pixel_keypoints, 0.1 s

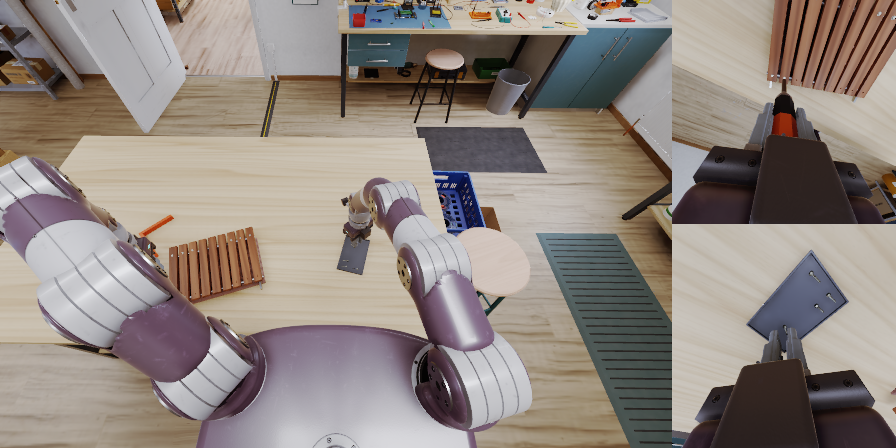R 74 60 1027, 0 56 83, -77 53 -36, 12. L -501 128 774, 1 56 83, 95 -26 17, 31. Base. Camera 1713, 0 -55 -83

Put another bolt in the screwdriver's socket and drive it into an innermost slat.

R521495503521521501517526504 L289536498320567495312570502 B500500500
